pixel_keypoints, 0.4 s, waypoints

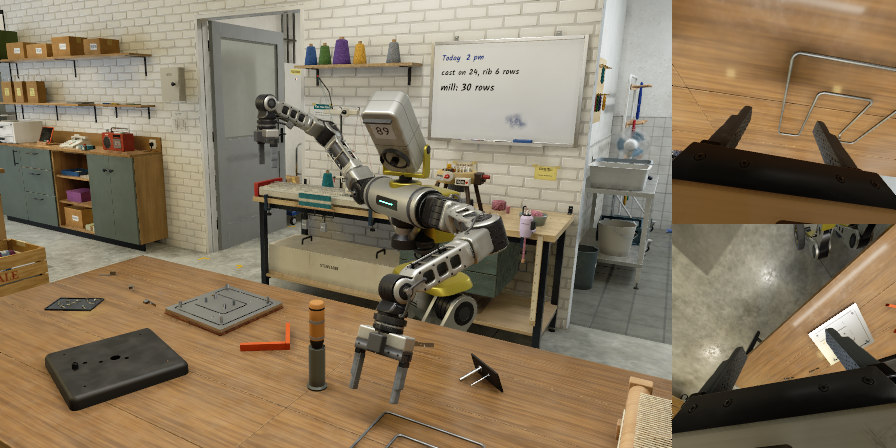R -245 -220 1927, -1 97 23, 47 21 -86, 110. L 77 336 1090, -24 97 -11, 80 13 -58, 86. Base. Camera 666, 0 -97 -24

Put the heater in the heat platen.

R430357500 L552691467561794463517770454 B500500500
